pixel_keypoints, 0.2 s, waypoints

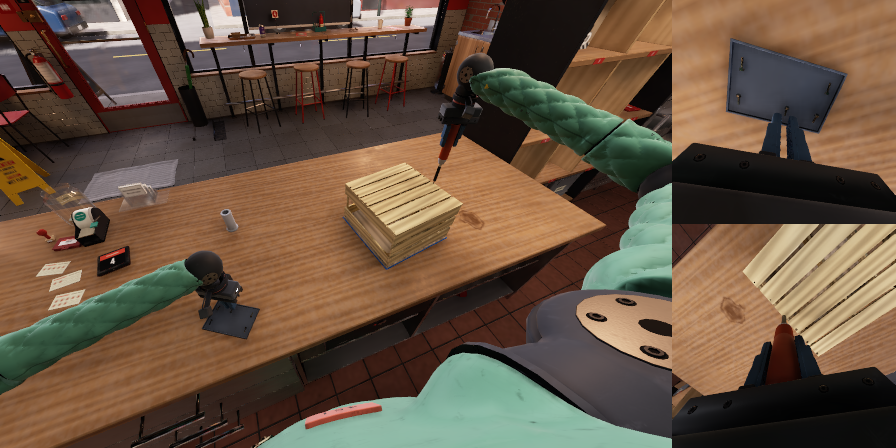R 383 -277 818, 0 69 73, -100 2 -2, 30. L -335 255 761, 0 69 72, -99 -12 11, 9. Base. Head -21 46. Camera 1523, 0 -69 -72

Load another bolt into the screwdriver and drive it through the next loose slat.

R624322501616377501605377501 L380590501389617501399620500 B500500500
